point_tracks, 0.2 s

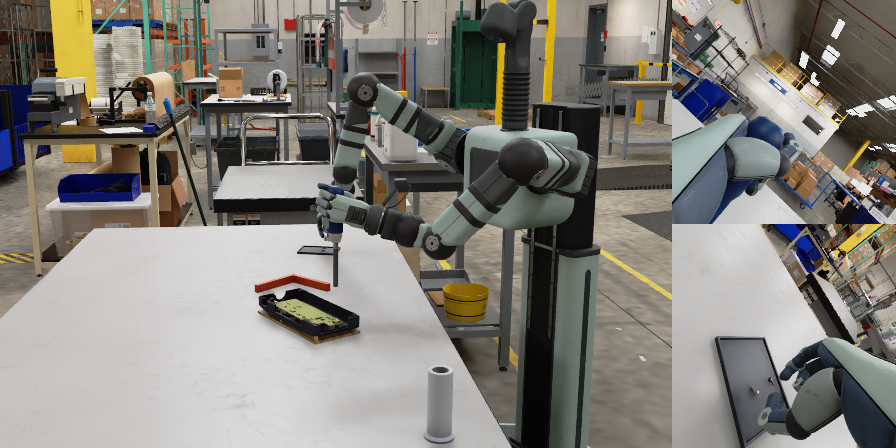R -33 46 2342, -2 95 30, -36 -29 89, 10, tips 14 21 90, 15 51 91, 6 37 59, -8 35 52. L -35 -63 1655, -69 -35 63, 67 4 75, 0, tips 31 -53 87, 17 -29 65, 5 -27 63, -7 -23 59. Base. Camera 589, -1 -98 -22
0: (324.5, 199.2, 2.306)
1: (325.6, 240.4, 2.329)
2: (322.0, 237.3, 2.355)
3: (0.014, 0.021, 0.090)
4: (0.015, 0.051, 0.091)
5: (0.006, 0.037, 0.059)
6: (-0.008, 0.035, 0.052)
10: (359.3, 211.8, 1.579)
11: (321.2, 192.5, 1.662)
12: (314.6, 191.9, 1.647)
13: (0.031, -0.053, 0.087)
14: (0.017, -0.029, 0.065)
15: (0.005, -0.027, 0.063)
16: (-0.007, -0.023, 0.059)
base: (0.000, 0.000, 0.000)

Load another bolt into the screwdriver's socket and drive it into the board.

0: (324.0, 199.0, 2.306)
1: (325.0, 240.2, 2.328)
2: (321.9, 237.0, 2.356)
5: (0.006, 0.037, 0.060)
10: (359.4, 211.2, 1.578)
11: (321.3, 192.2, 1.662)
12: (314.7, 191.5, 1.647)
13: (0.029, -0.064, 0.080)
14: (0.017, -0.037, 0.043)
15: (0.005, -0.037, 0.045)
16: (-0.008, -0.037, 0.040)
